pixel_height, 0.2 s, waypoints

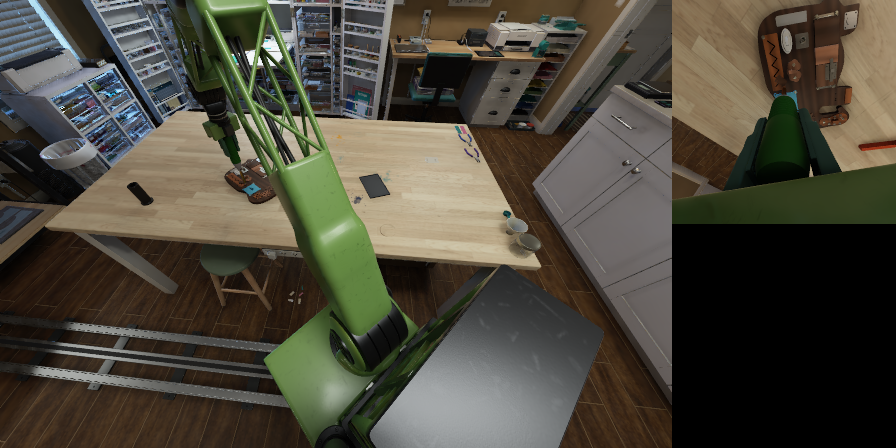R -411 526 787, -1 100 2, 60 -1 80, 37. Base. Camera 710, 0 78 63, 100 0 0

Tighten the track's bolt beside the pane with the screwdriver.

R232152183500499501492 B500500500
